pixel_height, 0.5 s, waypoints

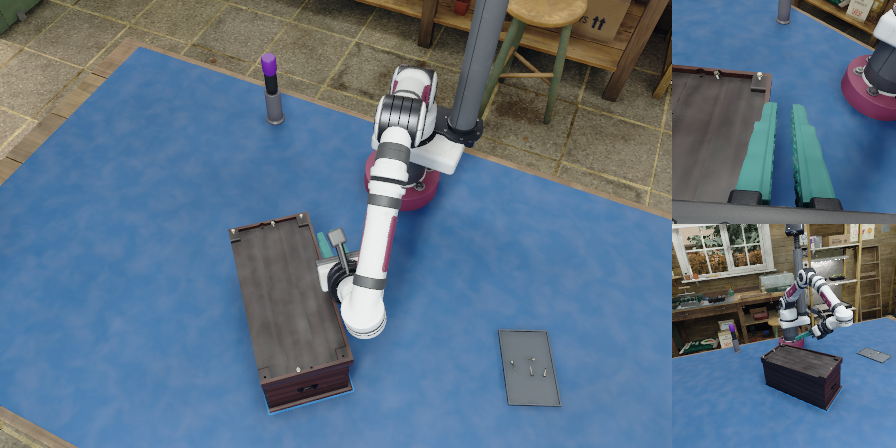R -16 874 570, -22 49 84, 97 -1 26, 12. Camera 1068, 0 82 57, 100 0 0

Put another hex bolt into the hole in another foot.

R421289152461515493500
